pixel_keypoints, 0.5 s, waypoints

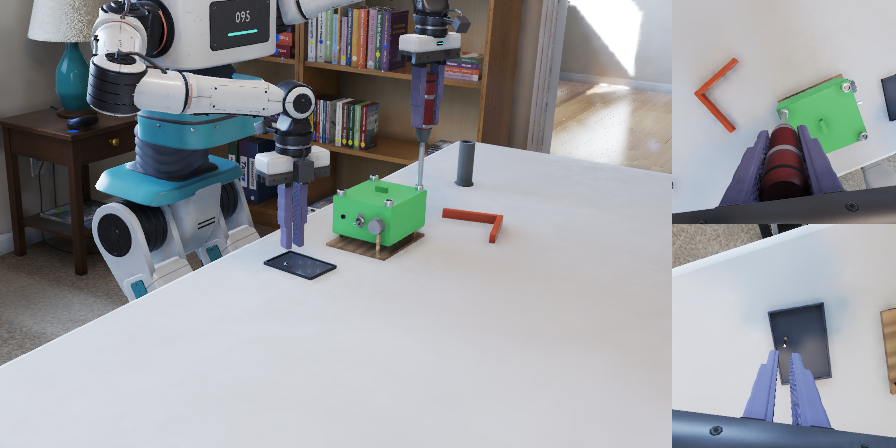R -80 30 1562, -3 94 34, 82 -17 54, 14. L 175 -205 1688, -3 94 34, -74 21 -64, 34. Camera 615, 3 -94 -34

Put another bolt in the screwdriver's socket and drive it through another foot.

R456429500 L592255501584347507590346495
